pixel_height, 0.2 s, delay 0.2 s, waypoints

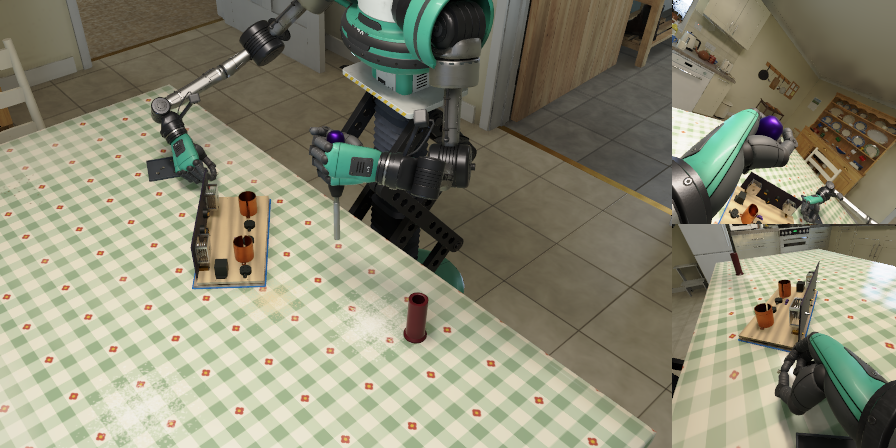R -318 1041 1464, 63 78 4, 5 0 -100, 0, tips 18 38 106, 19 51 108, 7 44 68, -10 41 61, -21 40 55. L -43 677 1070, -62 12 77, 77 29 58, 0, tips 35 -63 103, 20 -36 70, 6 -35 70, -9 -31 66, -21 -30 64. Base. Camera 1069, 0 63 77, 100 1 0

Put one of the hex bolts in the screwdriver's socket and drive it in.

R219179024500500495500t500502500i500498498m500500500r500500500l500499502 L283118392481530502500t499498499i501490488m499493487r499491484l499491481 B500500500
